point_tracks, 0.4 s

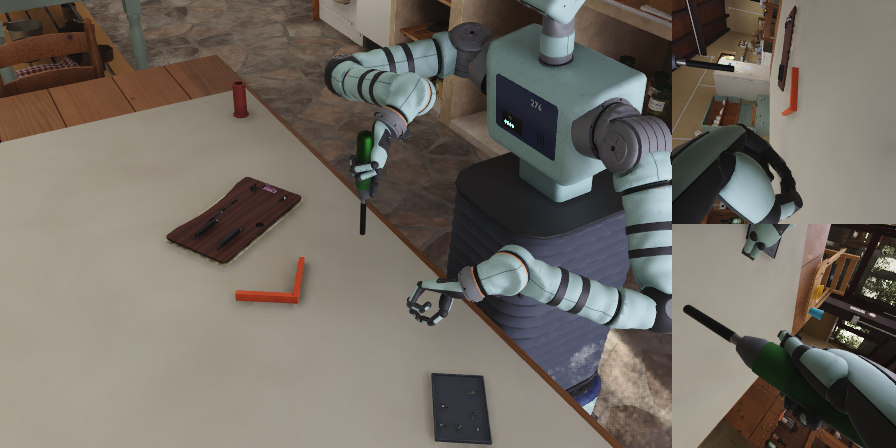R 12 -94 1305, -88 42 24, 16 72 -68, 0, tips 57 80 66, 17 30 72, 4 21 57. L 152 183 1314, -49 86 17, 79 51 -33, 0, tips 15 -32 90, 16 -43 91, 6 -36 59. Base. Camera 1003, 0 -80 -59
0: (399.1, 143.7, 1.277)
1: (340.7, 169.0, 1.312)
2: (342.5, 176.1, 1.298)
3: (0.057, 0.080, 0.066)
4: (0.017, 0.030, 0.072)
5: (0.004, 0.021, 0.057)
10: (448.4, 266.3, 1.294)
11: (420.1, 323.2, 1.311)
12: (411.3, 317.3, 1.318)
13: (0.015, -0.032, 0.090)
14: (0.016, -0.043, 0.091)
15: (0.006, -0.036, 0.059)
base: (0.000, 0.000, 0.000)

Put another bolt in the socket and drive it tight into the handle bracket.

0: (403.8, 146.9, 1.267)
1: (345.0, 172.5, 1.302)
2: (346.9, 179.7, 1.289)
3: (0.054, 0.080, 0.068)
4: (0.018, 0.028, 0.065)
5: (0.005, 0.025, 0.050)
10: (443.7, 258.8, 1.324)
11: (412.3, 313.7, 1.328)
12: (403.8, 307.5, 1.335)
13: (0.015, -0.033, 0.090)
14: (0.016, -0.041, 0.090)
15: (0.006, -0.036, 0.060)
